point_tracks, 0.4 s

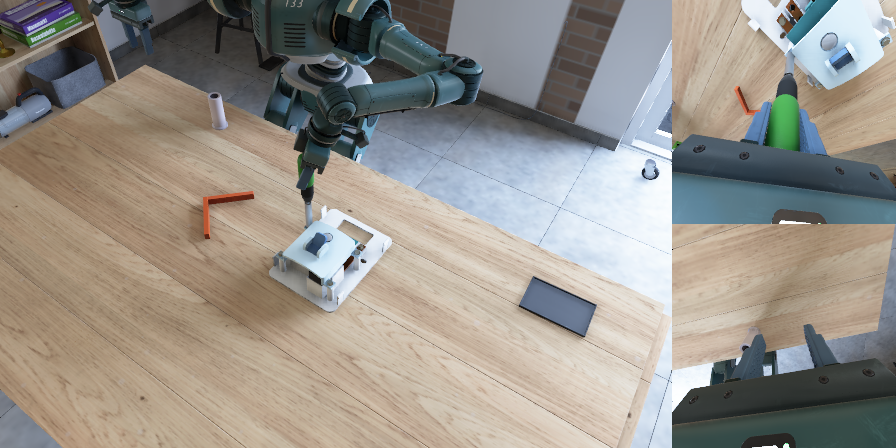R -525 -479 1444, 1 67 75, -81 -43 39, 53. L -70 -102 1163, -34 60 72, -9 74 -66, 34. Base. Camera 1027, 0 -66 -75
0: (127.0, 1.5, 1.355)
1: (149.3, 49.0, 1.430)
2: (131.2, 40.9, 1.459)
10: (320.3, 136.2, 1.076)
11: (300.9, 184.7, 1.145)
12: (304.2, 167.5, 1.181)
base: (0.000, 0.000, 0.000)

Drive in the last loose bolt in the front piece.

0: (126.8, 1.7, 1.354)
1: (149.1, 49.3, 1.429)
2: (131.0, 41.1, 1.457)
10: (320.5, 141.0, 1.085)
11: (302.1, 183.3, 1.165)
12: (303.4, 176.9, 1.178)
